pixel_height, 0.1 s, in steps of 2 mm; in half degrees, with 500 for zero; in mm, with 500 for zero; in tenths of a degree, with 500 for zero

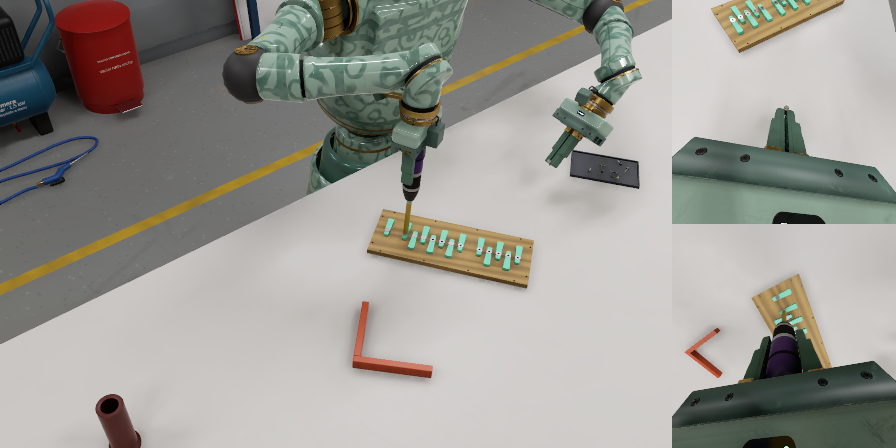R 144 767 965, -1 100 1, 49 0 87, 33. L 464 863 1126, -54 76 -36, -49 7 87, 2. Base. Camera 1704, 0 68 73, 100 -1 0

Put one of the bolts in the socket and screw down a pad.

R411173466500500500490 L536164424487497531498 B500500500
